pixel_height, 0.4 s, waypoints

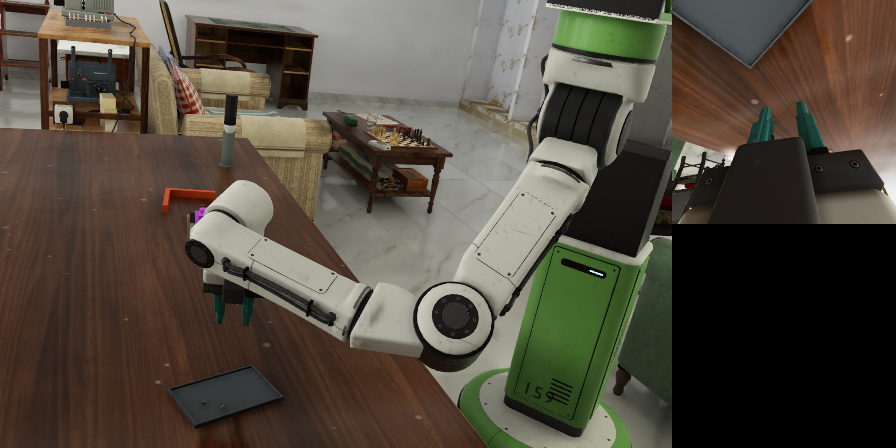R -97 547 950, -2 93 35, -100 0 -5, 32. Base. Camera 629, 5 36 93, 99 -13 0

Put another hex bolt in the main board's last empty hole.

R215347072546491504500 B500500500
